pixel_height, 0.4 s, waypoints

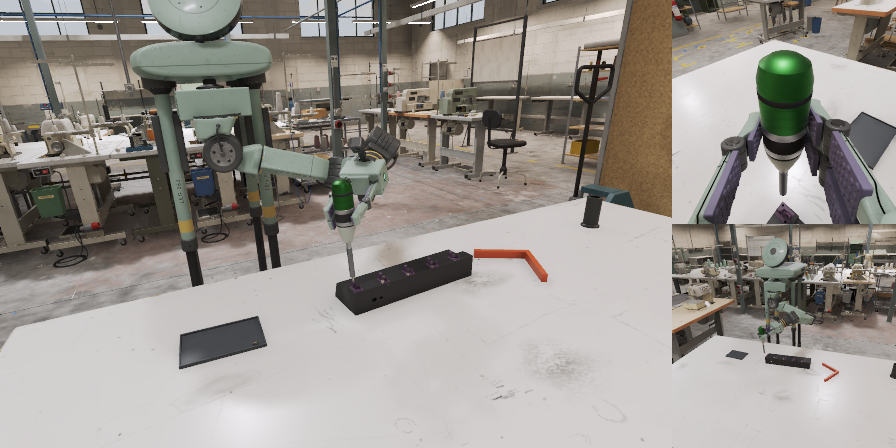R 4 216 644, -36 35 -87, -91 6 40, 37. Base. Camera 429, -2 34 94, 100 6 0

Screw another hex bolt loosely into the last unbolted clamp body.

R350214213498497508484 B500500500
